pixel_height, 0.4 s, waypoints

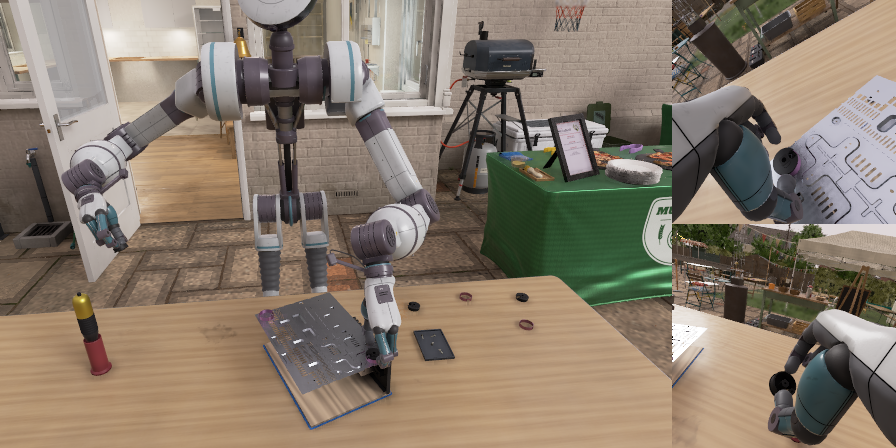R -559 522 996, 46 84 -27, 15 -38 -91, 14, tips 24 34 133, 26 82 135, 9 56 79. L 83 665 761, -4 100 -2, -27 1 96, 29, tips 24 -24 134, 25 -92 135, 9 -54 93. Base. Camera 782, 0 42 91, 100 1 0

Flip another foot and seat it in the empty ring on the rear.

R170224331484473463486t501506498i501494497m500499500 L375353117500500500501t500500501m500500500 B500500500
